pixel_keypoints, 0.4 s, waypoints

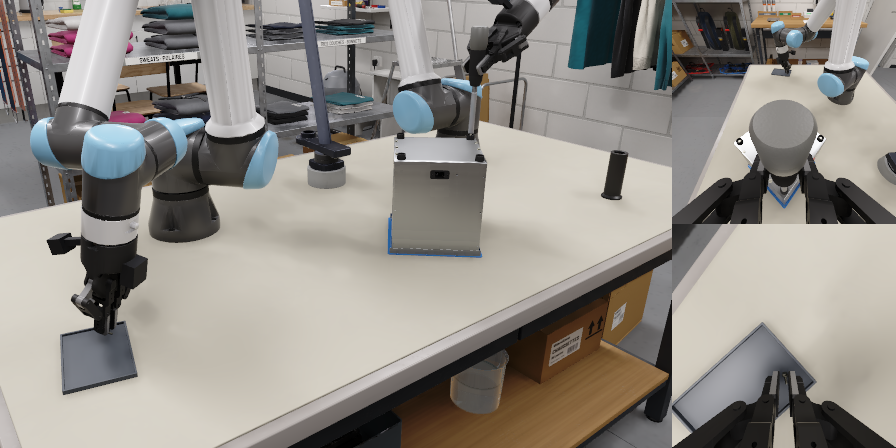R -347 140 910, -21 86 46, 31 -39 87, 10. L 283 -320 1194, -66 72 -22, -59 -31 74, 29. Camera 521, 0 -92 -39

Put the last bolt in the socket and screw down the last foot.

R261531506266645499279630499 L676200500634256497648259503
